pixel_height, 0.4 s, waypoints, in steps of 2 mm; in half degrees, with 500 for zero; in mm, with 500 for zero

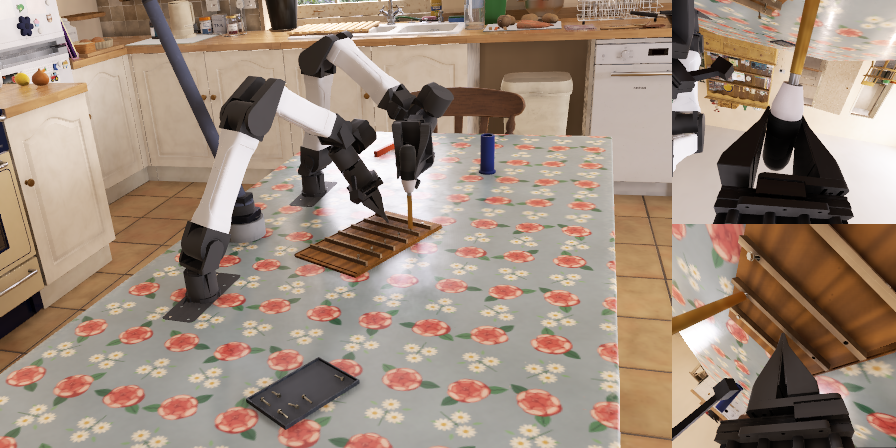R 72 597 1472, 49 87 3, -87 49 -7, 0. L 122 475 1413, -34 17 -92, 94 0 -34, 36. Camera 1389, -3 38 92, 100 7 0

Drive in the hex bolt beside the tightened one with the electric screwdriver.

R384217396500500499500 L406174457499500499497
